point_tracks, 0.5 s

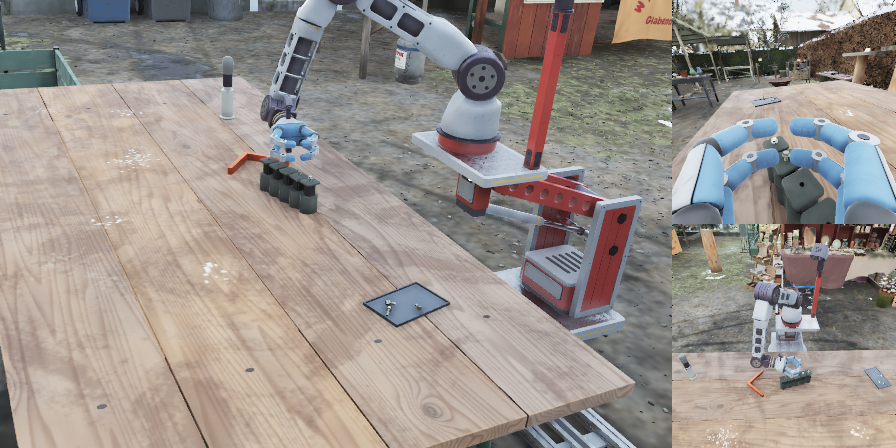R -90 -172 1833, 27 53 -80, -96 9 -26, 10, tips 18 -13 131, 18 13 130, -18 14 131, -18 -13 130. Base. Camera 1544, 7 -90 -44
0: (287.2, 130.5, 1.929)
1: (304.0, 151.5, 1.837)
2: (291.8, 152.3, 1.829)
3: (0.018, -0.013, 0.131)
4: (0.018, 0.013, 0.130)
5: (-0.018, 0.014, 0.131)
6: (-0.018, -0.013, 0.130)
base: (0.000, 0.000, 0.000)

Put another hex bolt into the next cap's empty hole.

0: (291.9, 136.7, 1.914)
1: (307.0, 158.3, 1.820)
2: (298.9, 158.9, 1.815)
3: (0.018, -0.006, 0.131)
4: (0.018, 0.005, 0.131)
5: (-0.018, 0.004, 0.131)
6: (-0.018, -0.005, 0.131)
